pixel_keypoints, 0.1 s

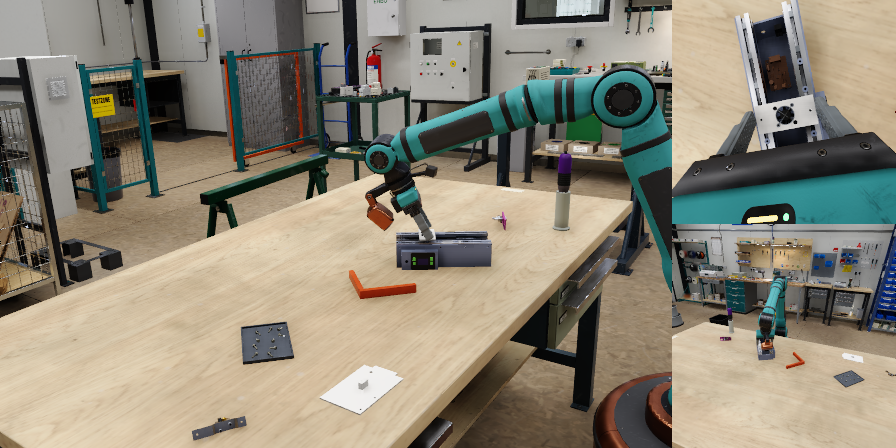R 232 13 1636, 51 83 22, -8 30 -95, 83. Base. Camera 1361, -5 -95 -30

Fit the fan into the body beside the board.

R566451501587501499590519504
